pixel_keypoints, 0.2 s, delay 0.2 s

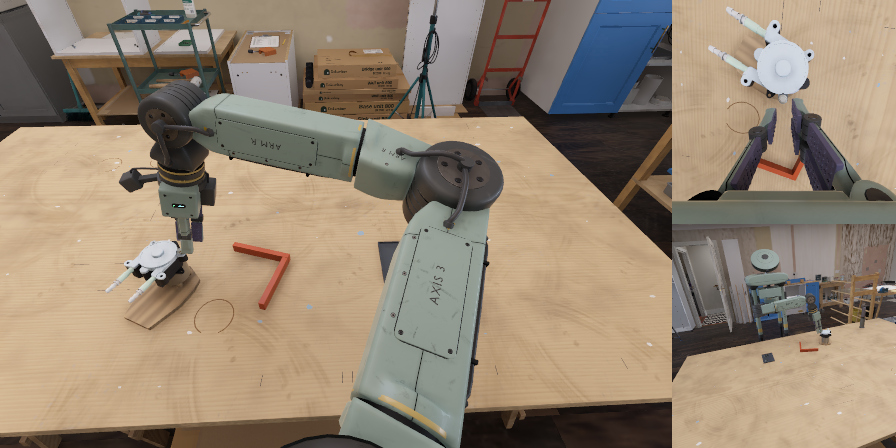R -267 27 597, -24 70 67, -14 -71 69, 19. Base. Camera 553, 0 -73 -68

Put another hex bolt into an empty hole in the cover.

R396433514396531497396490530 B500500500
